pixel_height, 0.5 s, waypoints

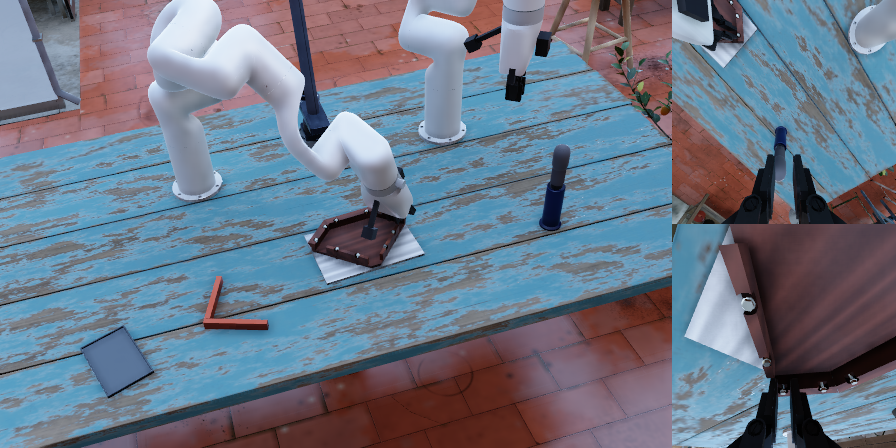R 52 1053 1202, 17 91 37, -87 -4 49, 12. L 306 782 1258, 1 100 0, 40 0 92, 18. Camera 1113, -5 67 74, 100 7 0

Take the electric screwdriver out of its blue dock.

R389203095492485489495 L555108300500486500554
